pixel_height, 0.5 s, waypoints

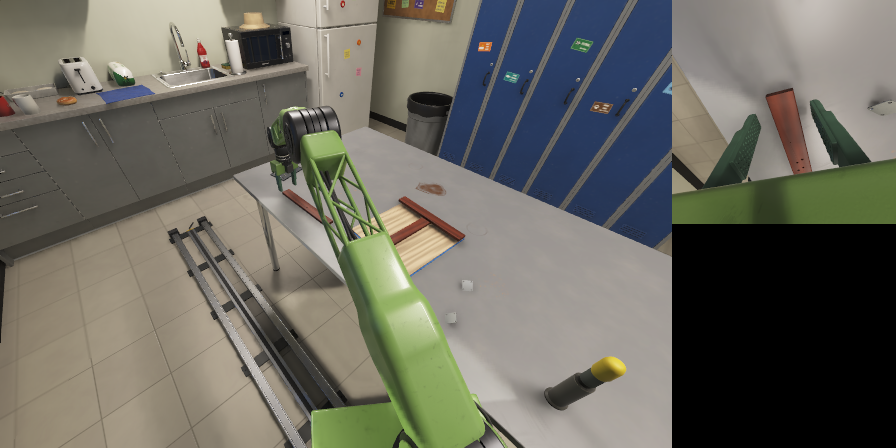R -222 702 1037, 0 100 -1, 74 0 67, 66. Base. Head -5 42. Camera 748, 0 67 74, 100 0 0

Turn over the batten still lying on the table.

R286185045501499501498 B500500500 E501500
